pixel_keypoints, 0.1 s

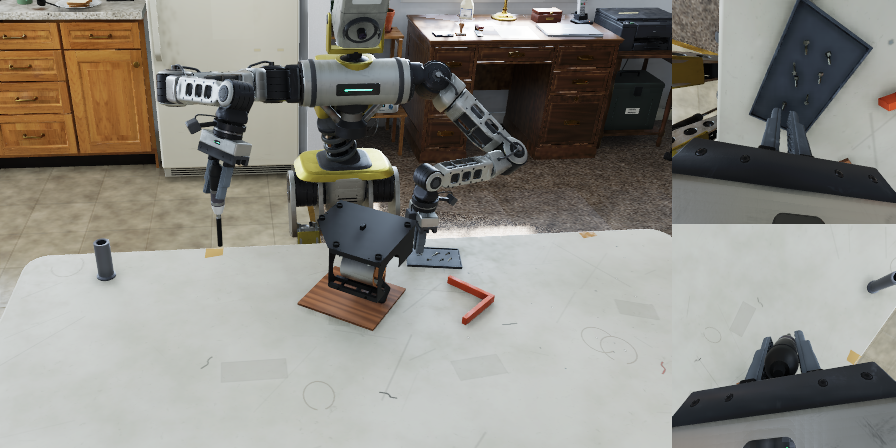R -260 -71 1526, -26 94 24, -76 -35 55, 30. L 225 63 1935, -6 87 49, 20 49 -85, 11. Base. Camera 1037, 3 -87 -49

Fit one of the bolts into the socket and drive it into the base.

R416363496408447500401442489 L586475500
